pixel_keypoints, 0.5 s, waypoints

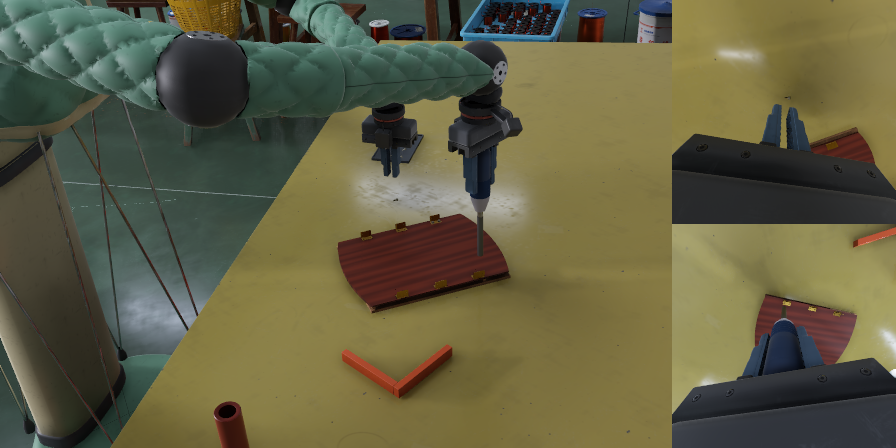R 253 -75 1345, 10 85 51, -75 40 -53, 36. L 123 -118 1690, 8 84 54, 91 16 -38, 9. Camera 1655, -9 -84 -54

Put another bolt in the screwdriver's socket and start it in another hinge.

R642340499645432493639437506 L551353502555432497551421508
